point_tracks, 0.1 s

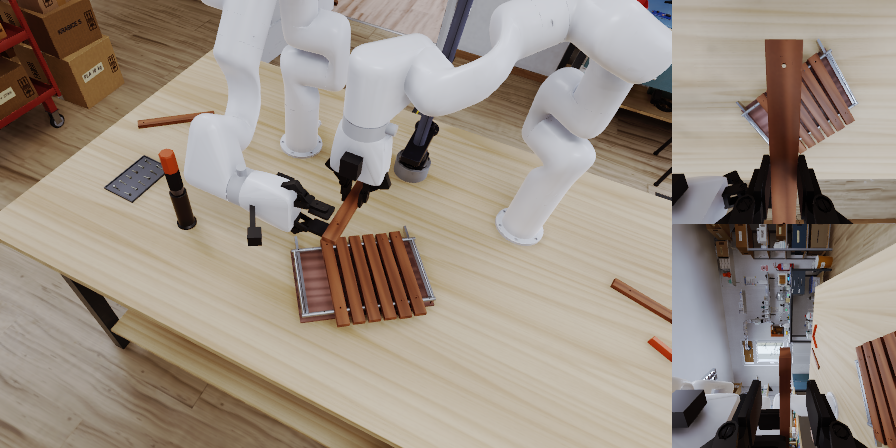R -31 -10 809, 90 38 -21, -8 62 78, 45. L 36 -63 829, -7 63 77, 90 37 -22, 25. Camera 887, 8 -62 -78
0: (262.2, 194.1, 0.835)
1: (319.2, 206.2, 0.784)
2: (317.5, 228.4, 0.835)
10: (361.7, 140.8, 0.737)
11: (365.1, 194.2, 0.824)
12: (343.3, 185.7, 0.834)

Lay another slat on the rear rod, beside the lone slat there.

0: (247.8, 186.8, 0.841)
1: (303.3, 198.5, 0.790)
2: (302.9, 220.7, 0.841)
10: (361.9, 139.9, 0.735)
11: (359.2, 191.1, 0.826)
12: (349.5, 187.4, 0.830)
